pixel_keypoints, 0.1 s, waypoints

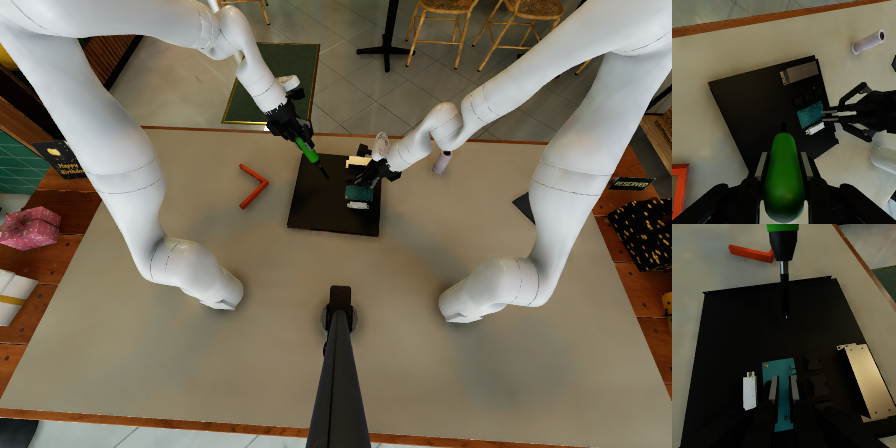R 84 -142 863, -54 25 80, 26 -86 45, 11. L -94 -235 784, 42 47 78, 81 19 -55, 32. Camera 805, 0 -45 -89

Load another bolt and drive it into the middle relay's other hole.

R582410494555443501557431501 L480320485500374505486370491
